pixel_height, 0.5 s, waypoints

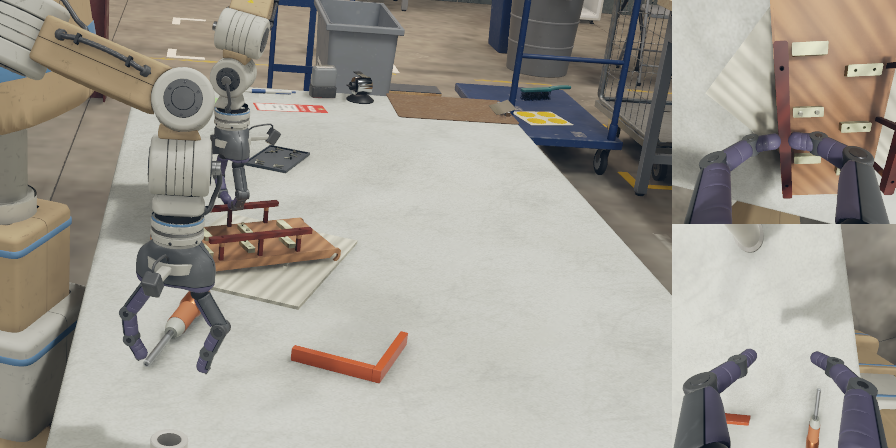R -135 628 1154, 0 100 0, -97 0 25, 62, tips 0 -40 146, 0 39 146. L -121 676 1785, 3 100 1, 46 0 -89, 7, tips 0 13 130, 0 -11 129. Base. Camera 739, 3 36 93, 100 -9 0

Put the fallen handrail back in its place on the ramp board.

R171354111500500500501t500500500i500500500 L228207064500500500504t500503500i500497500
